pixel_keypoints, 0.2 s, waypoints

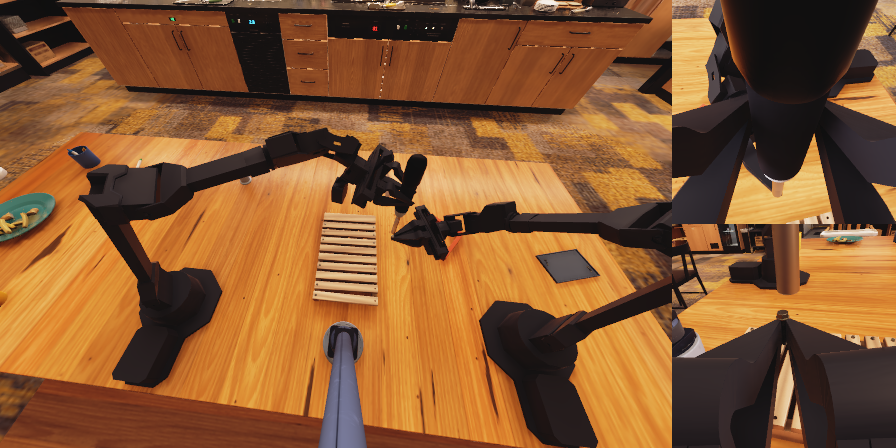R 154 36 581, -98 20 1, -16 -80 59, 2. L 147 -55 456, 86 48 18, -31 77 -56, 29. Camera 659, 0 -59 -81

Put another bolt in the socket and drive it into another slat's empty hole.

R603506500559524504558516496 L522411497569470501572447493
